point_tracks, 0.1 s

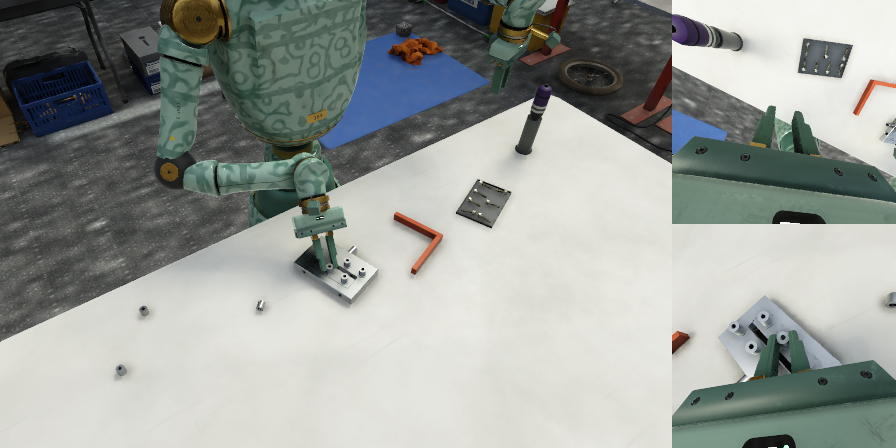R -17 90 1099, 22 97 7, -95 23 -22, 15. L 390 -333 1176, 0 67 74, -63 58 -52, 24. Base. Camera 911, 0 -67 -74
0: (315.5, 210.9, 1.091)
1: (335.0, 261.2, 1.103)
2: (320.0, 265.2, 1.095)
10: (511.4, 36.1, 1.087)
11: (493.8, 87.9, 1.164)
12: (502.2, 80.0, 1.187)
base: (0.000, 0.000, 0.000)

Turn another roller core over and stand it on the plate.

0: (315.7, 210.8, 1.090)
1: (332.0, 262.0, 1.101)
2: (323.3, 264.2, 1.097)
10: (511.5, 36.3, 1.086)
11: (493.8, 88.1, 1.164)
12: (502.3, 80.2, 1.187)
